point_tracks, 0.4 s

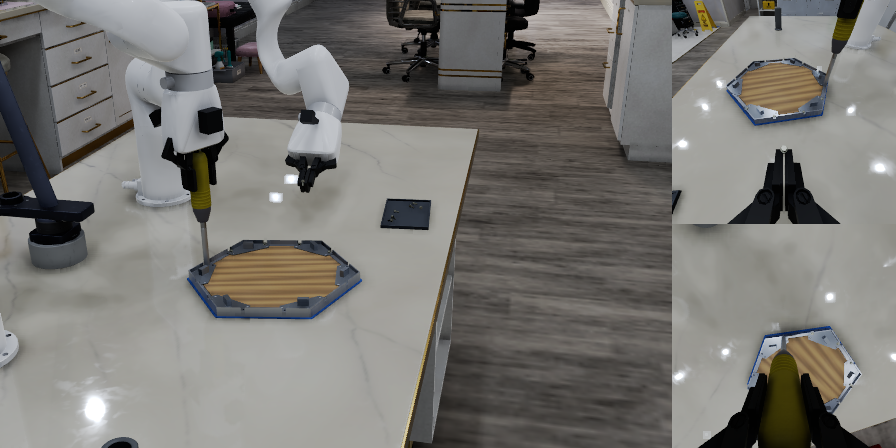R -233 -86 1317, 2 92 40, 66 -31 68, 34. L -59 -90 1553, -19 81 -56, -97 -8 22, 2. Camera 620, -2 -92 -39
0: (191.1, 103.1, 1.269)
1: (185.2, 176.6, 1.299)
2: (210.0, 168.1, 1.336)
10: (317.8, 133.3, 1.619)
11: (300.3, 177.5, 1.555)
12: (310.8, 178.2, 1.550)

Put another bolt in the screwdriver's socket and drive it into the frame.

0: (190.6, 101.6, 1.269)
1: (191.3, 171.0, 1.316)
2: (203.2, 170.9, 1.316)
10: (317.8, 133.2, 1.619)
11: (300.7, 177.5, 1.555)
12: (310.4, 178.2, 1.551)
